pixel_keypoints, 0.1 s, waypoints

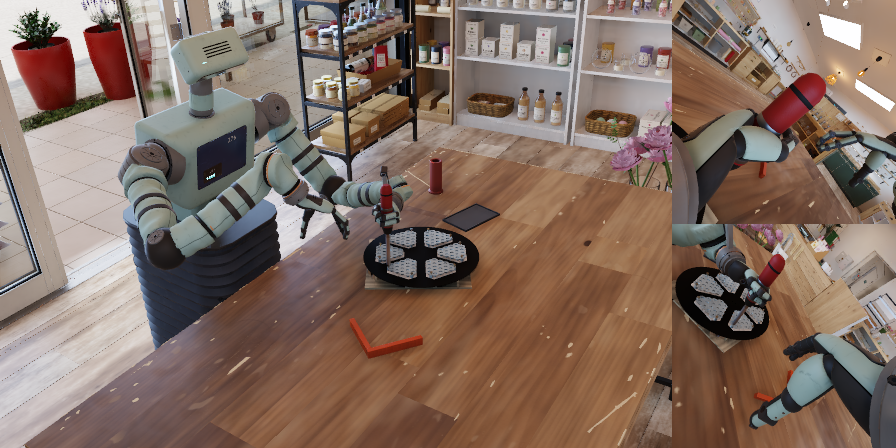R -28 24 1606, 7 88 48, 100 -5 -6, 81, tips 13 -11 103, 18 87 105, 3 89 105. L 85 -9 1698, -79 29 -55, -62 -41 67, 0, tips 30 -53 87, 17 -30 59, 5 -30 57. Base. Camera 1007, -7 -87 -48

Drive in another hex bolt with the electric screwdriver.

R483445500t500500500i500501499m500500500 L568474500531491500536496500t498498499i501491489m500492491 B500500500
